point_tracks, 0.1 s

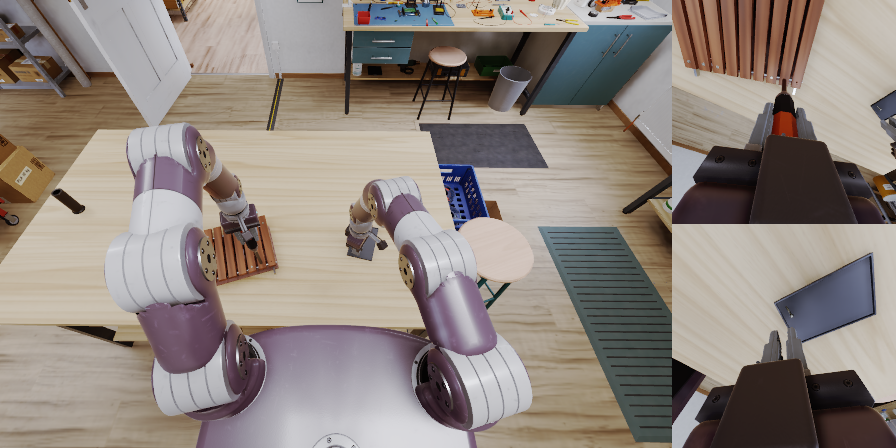R 77 91 1011, 0 56 83, 51 -71 48, 12. L -264 40 863, 0 56 83, 95 -26 18, 31. Base. Camera 1720, 0 -55 -83
0: (358.9, 230.4, 0.912)
1: (354.5, 251.9, 1.004)
2: (358.7, 245.1, 1.019)
10: (236.7, 212.8, 0.763)
11: (256.3, 234.0, 0.867)
12: (239.5, 238.4, 0.858)
base: (0.000, 0.000, 0.000)

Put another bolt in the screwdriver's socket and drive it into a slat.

0: (358.8, 230.3, 0.912)
1: (354.4, 251.8, 1.004)
2: (358.6, 245.0, 1.019)
10: (236.9, 213.4, 0.765)
11: (251.3, 235.7, 0.866)
12: (244.7, 237.5, 0.863)
